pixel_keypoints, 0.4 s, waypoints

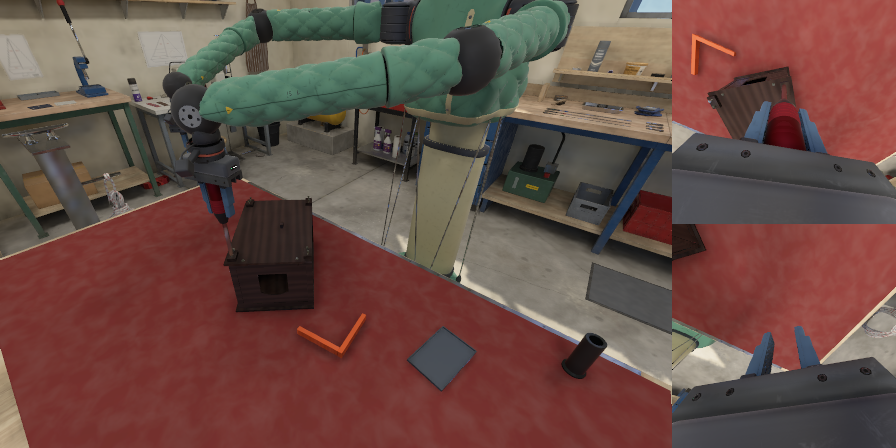R -495 -256 1068, -1 83 56, -100 4 -7, 30. L -253 -34 668, -1 83 56, -94 -20 28, 37. Base. Camera 1434, 1 -83 -56

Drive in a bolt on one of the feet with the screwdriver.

R350338500367390500352390500 L372400502380475494388478509
